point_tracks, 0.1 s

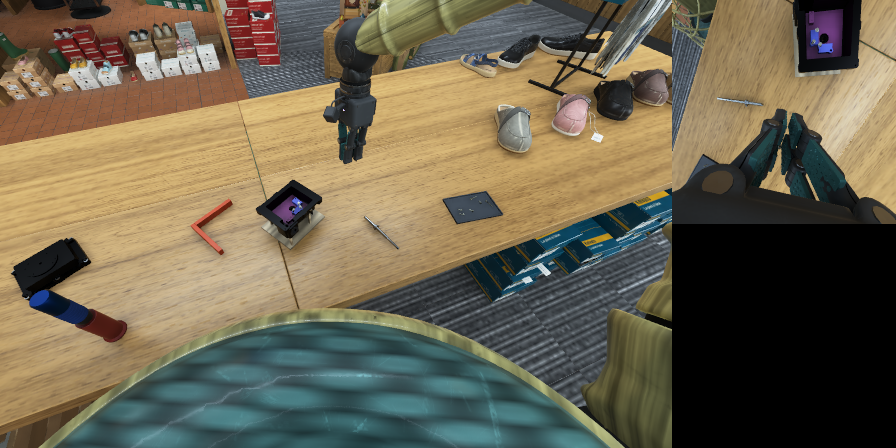R 37 -175 687, -1 67 75, -50 -65 57, 6. Base. Camera 652, 0 -59 -81
0: (353.0, 104.3, 0.597)
1: (352.8, 154.8, 0.679)
2: (347.1, 149.5, 0.694)
base: (0.000, 0.000, 0.000)

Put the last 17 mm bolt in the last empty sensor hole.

0: (330.2, 108.4, 0.590)
1: (336.8, 157.5, 0.675)
2: (330.9, 152.3, 0.690)
